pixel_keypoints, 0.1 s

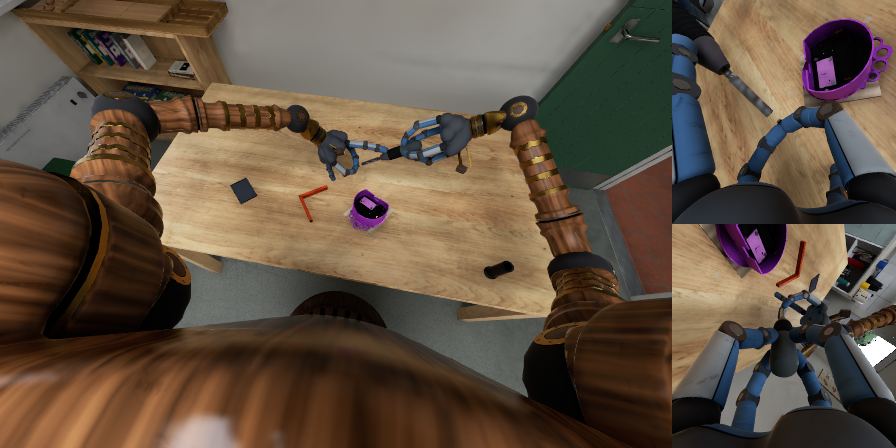R 240 -250 742, -80 12 59, -50 -68 -54, 30, tips 0 -26 178, 25 -1 177, 0 24 178, -25 0 178. L 82 -221 870, 73 40 54, -18 89 -42, 0, tips 0 8 163, 136 0 165, 1 -8 163, -135 0 166. Base. Camera 831, 0 -43 -90

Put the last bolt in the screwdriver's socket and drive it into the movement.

R610367499572393493569379504t502520489i473500484m500473483r529499482 L499386495522416495522410495t500499499i500500500m500502499r500500500 B500500500
